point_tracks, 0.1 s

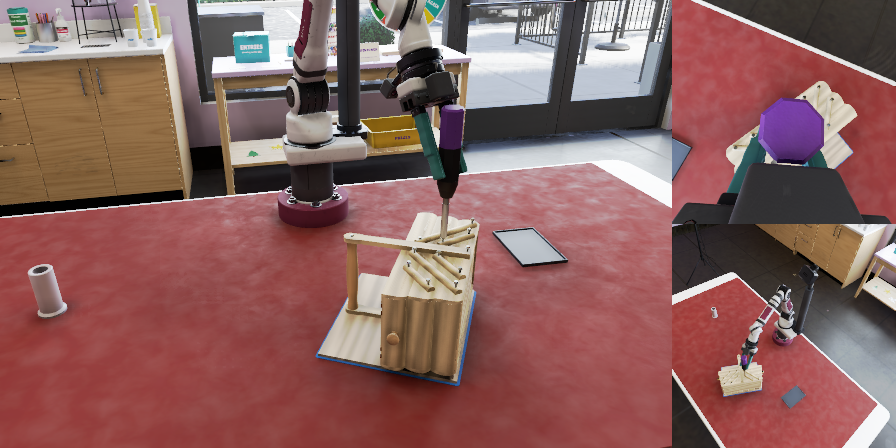R 168 -82 814, 27 96 1, -87 24 -43, 31. Camera 570, -2 -89 -45
0: (426.4, 89.5, 0.813)
1: (461.2, 164.1, 0.825)
2: (434.3, 171.1, 0.803)

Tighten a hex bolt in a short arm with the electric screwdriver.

0: (426.3, 91.9, 0.815)
1: (453.0, 168.3, 0.820)
2: (442.5, 171.0, 0.812)
